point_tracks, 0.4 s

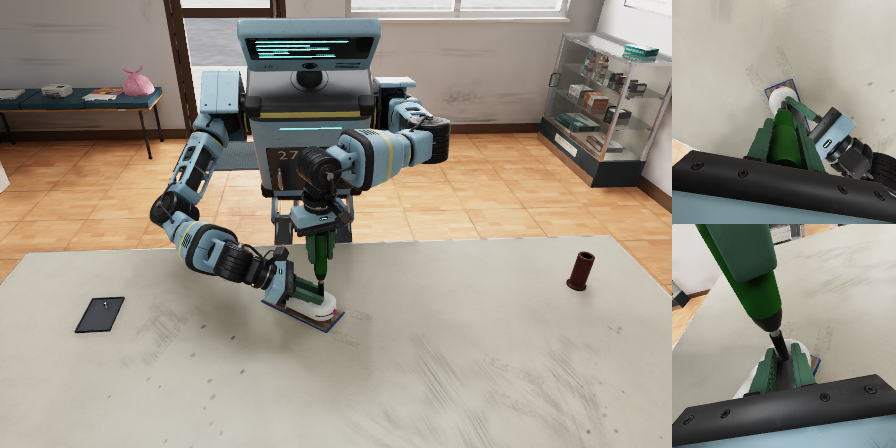R -42 165 1081, 87 39 31, 7 53 -84, 21. L -34 68 1021, 0 85 53, -92 21 -34, 30. Camera 785, 0 -84 -54
0: (269.3, 276.0, 1.044)
1: (316.4, 288.4, 1.098)
2: (317.0, 300.2, 1.064)
10: (318.4, 206.2, 0.958)
11: (308.8, 256.6, 1.013)
12: (330.0, 251.3, 1.030)

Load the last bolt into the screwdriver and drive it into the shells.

0: (269.7, 277.8, 1.047)
1: (316.3, 290.5, 1.103)
2: (316.9, 302.3, 1.068)
10: (318.3, 200.8, 0.949)
11: (315.1, 250.2, 1.010)
12: (323.8, 248.0, 1.016)
